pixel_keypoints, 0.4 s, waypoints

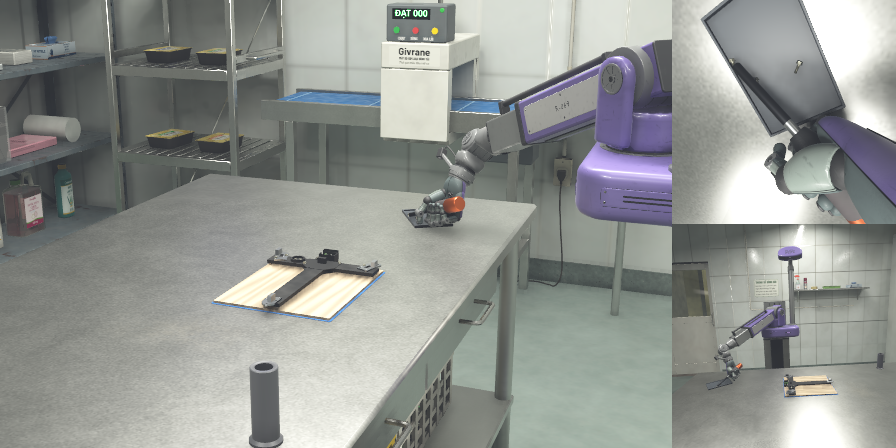R 196 -11 2216, -83 41 -38, 25 87 42, 0, tips 36 65 102, 19 31 73, 6 29 74, -8 26 70, -21 27 70. Base. Camera 652, -1 -96 -28

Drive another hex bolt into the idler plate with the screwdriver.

R616457511577482511579493511t498503498i501498496m500500498r500503484l503500483 B500500500
